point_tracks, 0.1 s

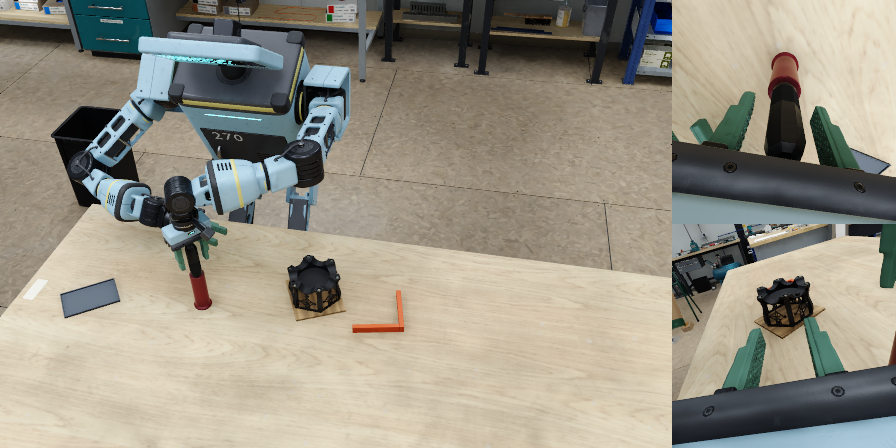R -320 33 1870, 91 31 -26, -41 59 -70, 40. L -363 91 1757, 3 76 65, -80 40 -44, 56. Base. Camera 2098, -3 -77 -64
0: (179.3, 221.2, 1.901)
1: (222.7, 228.5, 1.890)
2: (211.1, 241.8, 1.849)
10: (184.8, 222.6, 1.680)
11: (179.3, 264.9, 1.741)
12: (205.9, 252.3, 1.774)
base: (0.000, 0.000, 0.000)

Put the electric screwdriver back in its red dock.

10: (182.5, 212.6, 1.658)
11: (177.0, 255.8, 1.719)
12: (204.0, 243.2, 1.752)
